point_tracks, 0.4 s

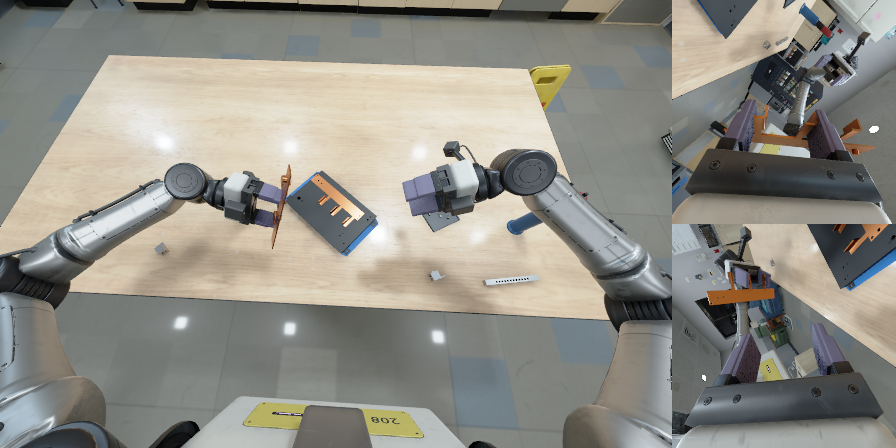R 153 -49 442, -90 23 37, 43 33 84, 65. L -128 -32 488, 94 28 20, 34 -65 -68, 63. Base. Camera 643, 0 -36 -93
0: (482.2, 179.8, 0.397)
1: (409.3, 188.3, 0.406)
2: (415.3, 206.5, 0.477)
10: (218.9, 191.7, 0.464)
11: (279.6, 194.4, 0.459)
12: (273.6, 221.0, 0.516)
base: (0.000, 0.000, 0.000)

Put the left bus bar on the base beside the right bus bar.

0: (446.1, 182.5, 0.408)
1: (384.0, 176.6, 0.370)
2: (377.5, 199.9, 0.449)
10: (262.5, 193.1, 0.465)
11: (319.9, 195.0, 0.433)
12: (318.4, 213.8, 0.498)
